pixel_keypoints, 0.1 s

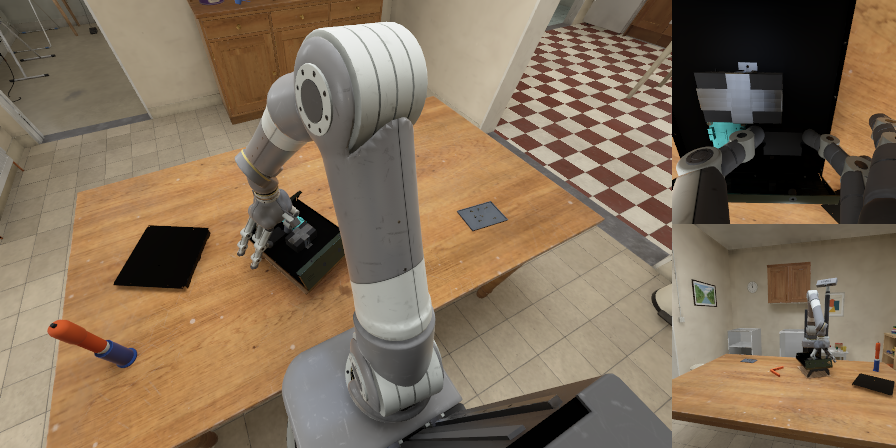R -174 34 833, -2 60 80, -67 58 -46, 50, tips 0 -38 176, 30 111 168, 0 35 178, -30 111 168. Base. Camera 774, 0 -62 -79

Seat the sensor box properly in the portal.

R435477500448507496434524504t500502500i500506496m500497500r500506496 B500500500
